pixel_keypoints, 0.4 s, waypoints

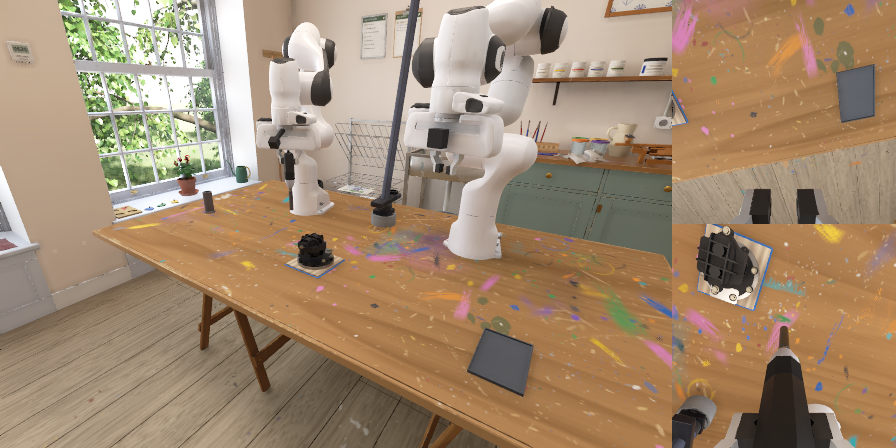R -147 -200 1013, 0 93 37, -96 -10 26, 30. L 229 -118 678, 0 93 37, 66 28 -69, 16. Camera 1252, 0 -93 -37

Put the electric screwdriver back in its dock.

R417338597423393595418393591 L615324500615417500600413500
